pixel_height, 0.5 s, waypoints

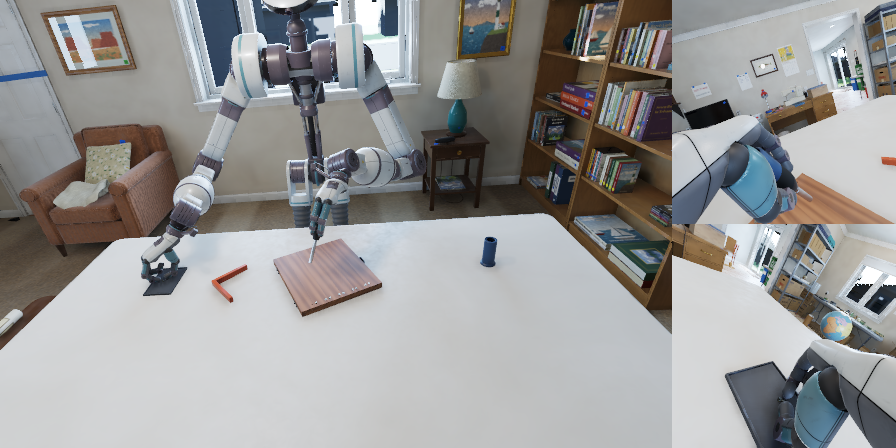R -679 757 1041, -8 99 -13, -84 -14 -53, 0, tips 24 44 133, 27 73 135, 8 54 93. L -106 581 1011, -30 89 -35, 6 39 92, 22, tips 22 -36 153, 34 -79 154, 9 -78 154. Base. Camera 760, -4 49 87, 100 9 0

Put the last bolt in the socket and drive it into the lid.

R162280000t500505500i501493500m500500500 L318228180500500500485t503468489i498516494m499515493 B500500500
